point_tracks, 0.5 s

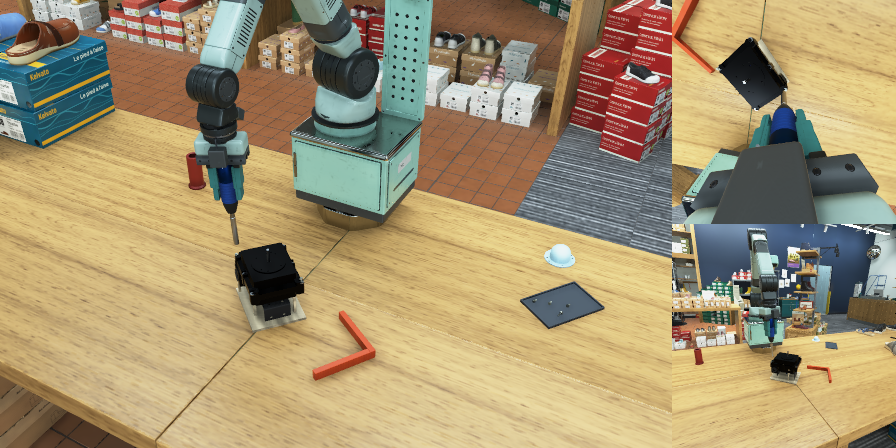R -214 -64 1357, 5 84 54, -100 0 8, 33. Camera 973, 0 -82 -57
0: (219.5, 136.4, 1.292)
1: (240.9, 190.9, 1.355)
2: (214.7, 191.1, 1.360)

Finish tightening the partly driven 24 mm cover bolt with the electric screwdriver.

0: (252.4, 127.7, 1.229)
1: (263.6, 185.0, 1.294)
2: (253.3, 184.9, 1.296)
